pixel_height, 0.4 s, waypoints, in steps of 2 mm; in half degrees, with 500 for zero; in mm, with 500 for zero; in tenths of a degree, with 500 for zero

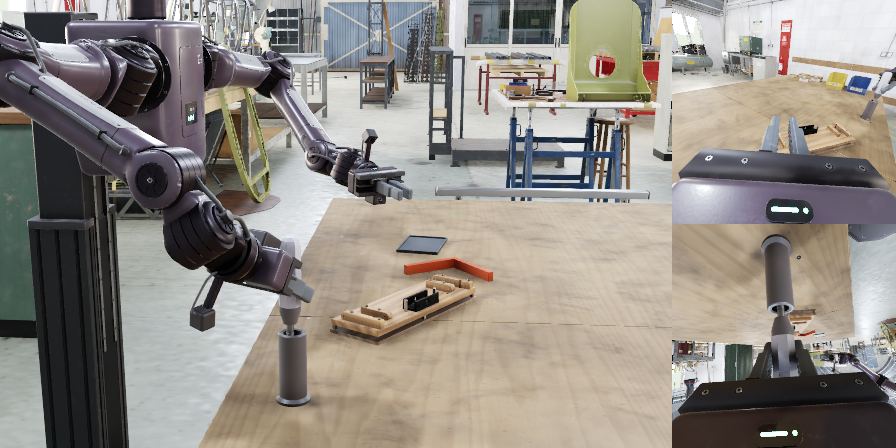R -58 347 1114, 49 54 68, -81 0 58, 29. L 131 321 1671, 50 10 -86, -87 0 -50, 13. Base. Camera 1265, 0 22 97, 100 0 0

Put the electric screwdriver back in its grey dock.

R293291458500500500471 L401193472500500500500 B500500500
